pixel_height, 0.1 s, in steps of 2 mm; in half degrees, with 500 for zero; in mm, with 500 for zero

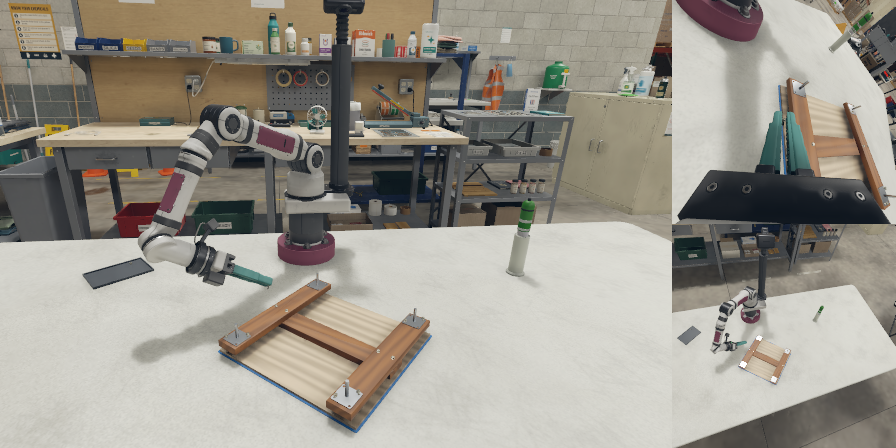R -153 453 803, 78 52 36, 62 -50 -60, 6. Camera 1278, 1 36 93, 100 -2 0

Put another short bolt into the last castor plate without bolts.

R274278414515508495494
